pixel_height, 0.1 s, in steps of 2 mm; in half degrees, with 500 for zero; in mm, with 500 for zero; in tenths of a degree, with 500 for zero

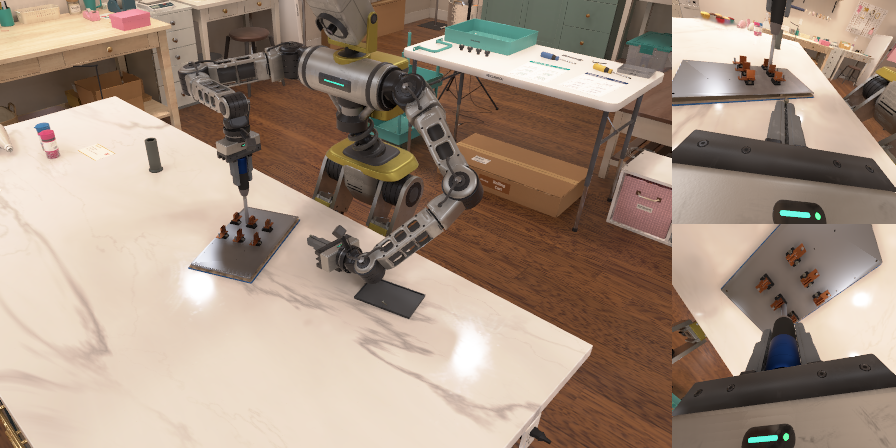R -257 754 1394, 2 100 -1, -71 0 -71, 31. L -62 865 1251, -68 12 73, 73 0 68, 2. Base. Camera 1683, 0 54 84, 100 0 0

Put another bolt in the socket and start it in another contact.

R242178464500500500469 L312240409500500500498 B500500500
